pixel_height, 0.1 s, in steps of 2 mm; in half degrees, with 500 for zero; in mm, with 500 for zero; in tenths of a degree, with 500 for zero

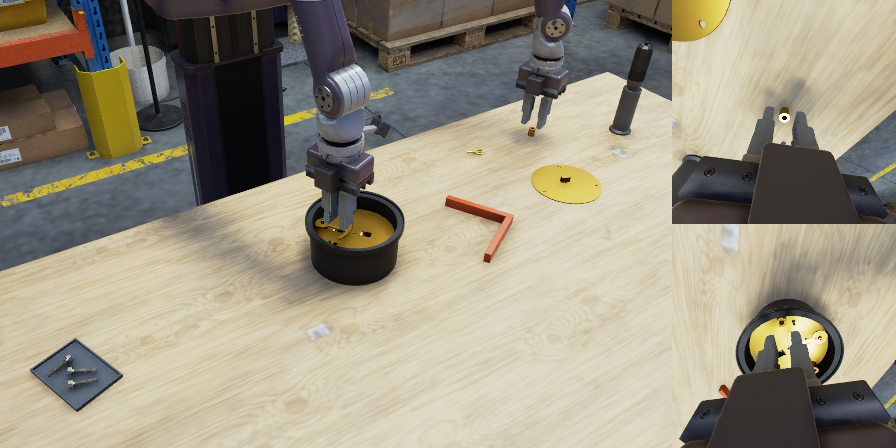R 5 637 831, -2 100 1, -82 -2 57, 19. L 444 711 1286, 1 100 0, -78 1 63, 26. Base. Camera 1517, 0 62 79, 100 0 0

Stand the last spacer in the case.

R338216440500500500500 L531125394501500500500
